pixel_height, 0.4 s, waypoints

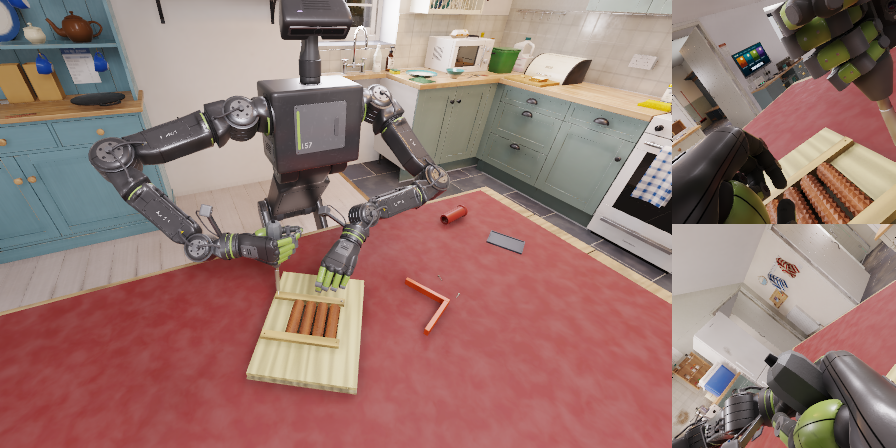R -84 460 614, 76 -2 65, 65 -5 -76, 0, tips 16 49 121, 17 60 123, 6 43 78, -10 38 74, -22 35 70. L -18 589 534, -31 89 -33, 30 42 85, 3, tips 17 -34 107, 18 -60 108, 6 -44 74, -10 -40 66, -21 -39 59. Base. Camera 681, 2 58 81, 100 -3 0

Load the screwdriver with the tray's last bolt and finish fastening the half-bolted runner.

R295229218499500501501t501509496i500495498m500499495r500503492l501504489 L321290092500500500499t500500500i500500500m500501500r500500499l500499499 B500500500
